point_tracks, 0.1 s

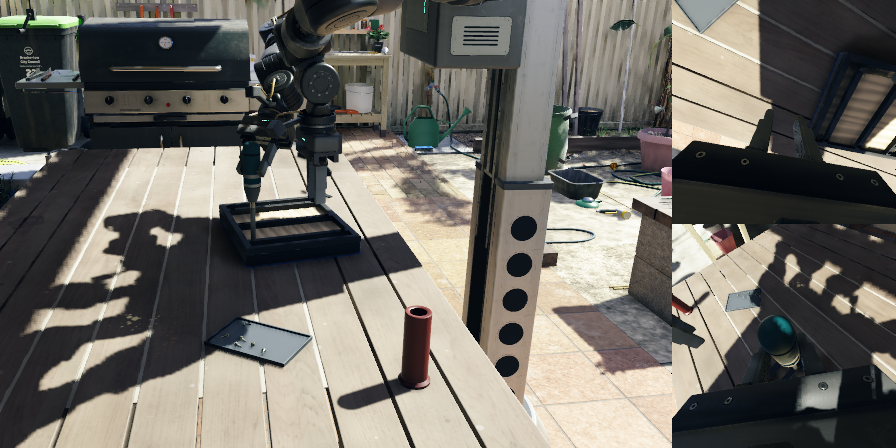R -171 -112 1315, -27 84 -48, -94 -13 31, 36. L -36 -56 1214, -1 94 34, -35 -33 88, 28. Base. Camera 543, 2 -94 -34
0: (269.6, 122.6, 1.372)
1: (263.2, 169.2, 1.307)
2: (238.3, 166.3, 1.324)
10: (315.6, 129.9, 1.173)
11: (311.5, 189.7, 1.235)
12: (319.7, 197.0, 1.192)
base: (0.000, 0.000, 0.000)

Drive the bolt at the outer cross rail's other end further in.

0: (269.9, 121.2, 1.372)
1: (255.2, 166.6, 1.312)
2: (246.1, 165.4, 1.318)
10: (315.9, 129.7, 1.173)
11: (311.8, 189.5, 1.236)
12: (320.0, 196.8, 1.193)
